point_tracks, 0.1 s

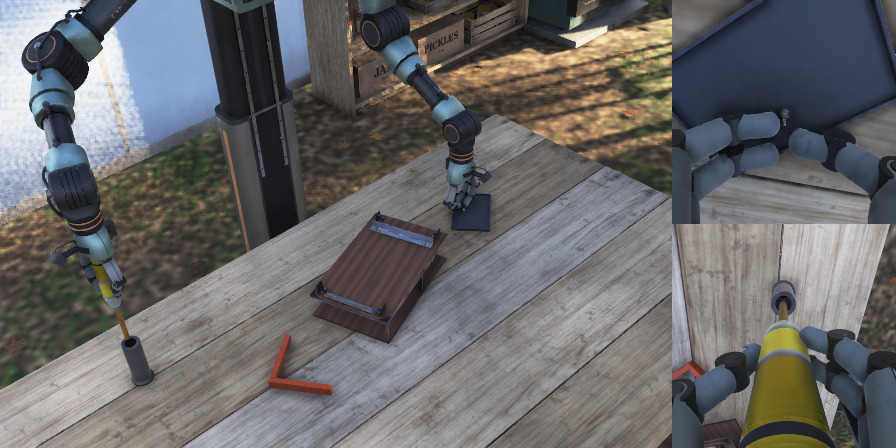R -433 118 1474, 8 77 63, -73 -38 56, 24, tips 0 -22 145, 12 19 146, -12 18 146. L 320 -48 1988, 8 77 63, -66 52 -55, 6, tips 0 12 130, 12 -11 131, -12 -11 131. Base. Camera 2012, -8 -77 -63
0: (91.0, 236.8, 1.398)
1: (115.0, 289.6, 1.461)
2: (101.9, 279.8, 1.486)
3: (0.000, -0.022, 0.145)
4: (0.012, 0.019, 0.146)
5: (-0.012, 0.018, 0.146)
10: (460.0, 166.3, 1.913)
11: (456.2, 207.1, 1.981)
12: (461.9, 202.0, 1.995)
13: (0.000, 0.012, 0.130)
14: (0.012, -0.011, 0.131)
15: (-0.012, -0.011, 0.131)
base: (0.000, 0.000, 0.000)

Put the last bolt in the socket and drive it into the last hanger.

0: (91.1, 236.3, 1.397)
1: (112.9, 287.5, 1.465)
2: (104.2, 281.0, 1.481)
3: (0.000, 0.003, 0.133)
4: (0.012, -0.003, 0.138)
5: (-0.012, -0.001, 0.138)
10: (460.2, 169.5, 1.919)
11: (456.4, 210.1, 1.987)
12: (462.1, 205.0, 2.001)
13: (0.000, 0.012, 0.129)
